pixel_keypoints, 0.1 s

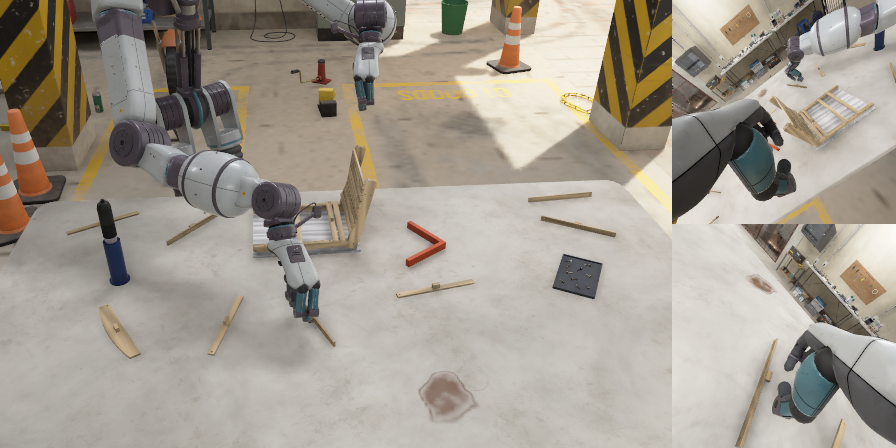R -80 196 1421, -9 89 45, 42 44 -79, 11, tips 24 36 132, 26 79 134, 9 54 91. L 74 -321 1785, 1 84 54, 0 -54 84, 15, tips 24 -33 133, 26 -82 135, 9 -55 93. Base. Camera 966, 0 -84 -54

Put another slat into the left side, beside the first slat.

R466569504459631505465646501t500496501i499506502m500500501 L529266517528326515528331519t500500500i500500500m500500500 B500500500
